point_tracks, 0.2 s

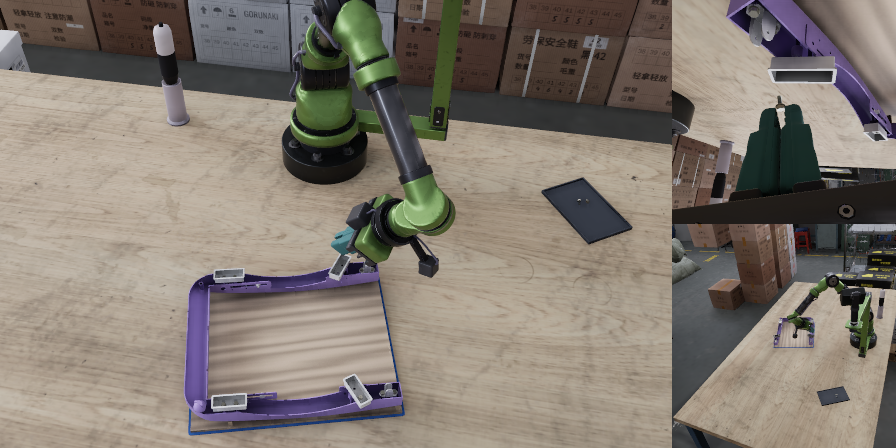R 12 30 1182, -53 23 82, -40 78 -47, 5. Camera 961, 0 -70 -71
0: (386.1, 225.3, 1.084)
1: (345.6, 235.7, 1.188)
2: (339.4, 248.2, 1.176)

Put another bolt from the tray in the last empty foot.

0: (382.0, 233.4, 1.091)
1: (343.1, 240.5, 1.198)
2: (334.6, 256.7, 1.182)
